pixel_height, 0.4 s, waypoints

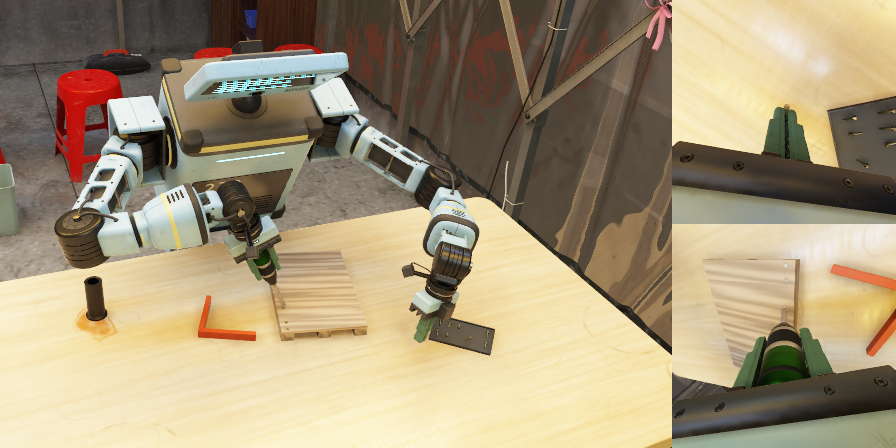R -72 996 1351, 34 93 16, -84 38 -39, 38. L 290 1103 1283, -19 98 -9, 72 19 67, 2. Base. Camera 1150, 5 54 84, 100 -9 0

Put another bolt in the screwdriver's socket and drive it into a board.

R268266166500500500463 L395335052503459532498
